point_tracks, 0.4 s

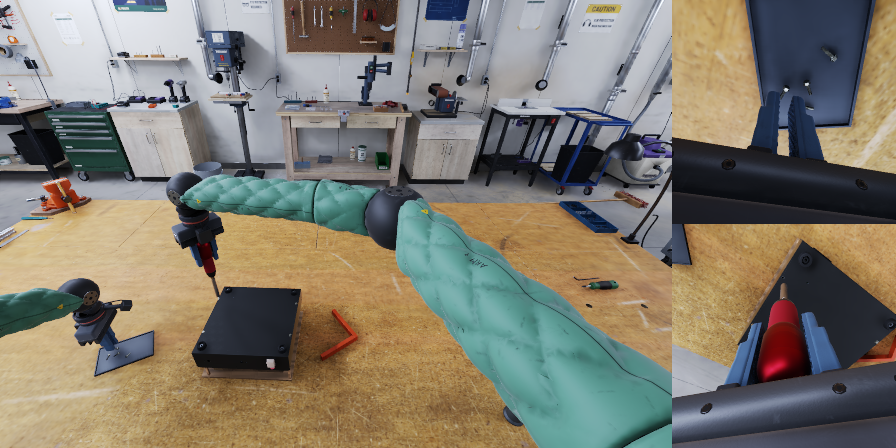R -359 95 806, -1 84 54, 71 -37 60, 35. L -676 361 871, -1 84 54, 18 54 -83, 10. Camera 1572, 1 -84 -54
0: (195.4, 220.7, 0.741)
1: (196.3, 261.7, 0.789)
2: (215.5, 253.1, 0.822)
10: (92.3, 316.5, 0.806)
11: (107.7, 347.5, 0.859)
12: (112.4, 338.6, 0.884)

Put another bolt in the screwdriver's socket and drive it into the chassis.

0: (195.1, 220.9, 0.746)
1: (197.8, 260.8, 0.797)
2: (213.4, 253.8, 0.824)
10: (92.2, 316.5, 0.806)
11: (107.6, 347.5, 0.858)
12: (112.3, 338.6, 0.884)
